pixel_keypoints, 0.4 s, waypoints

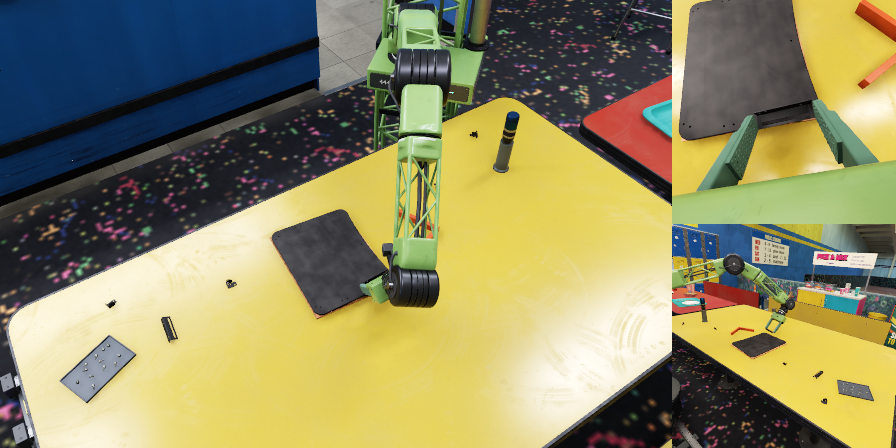R 105 141 1444, -23 4 97, 87 -45 22, 73. Base. Camera 1971, -3 -68 -73

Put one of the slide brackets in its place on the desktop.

R537557484530586491554553478 B500500500
